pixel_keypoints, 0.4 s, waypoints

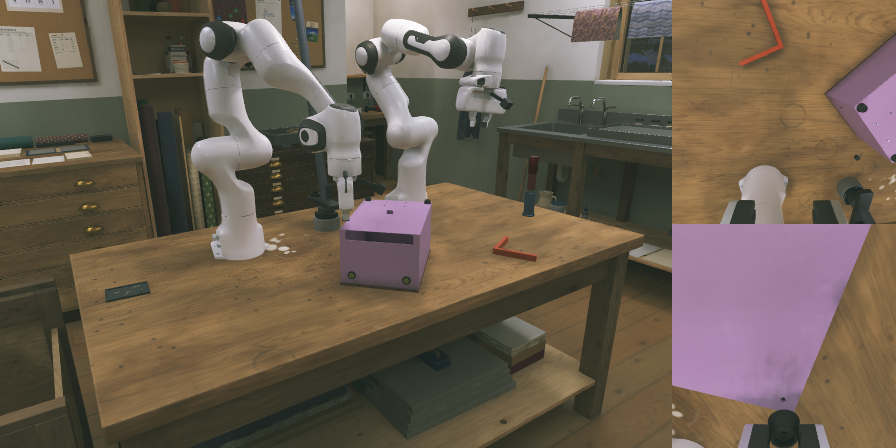R 26 -29 1300, 3 95 31, 1 31 -95, 18. L 460 -323 1547, -9 96 25, -83 7 -55, 36. Camera 592, -3 -95 -32

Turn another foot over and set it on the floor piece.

R507422502507485499508490505 L647289502638348509651345506
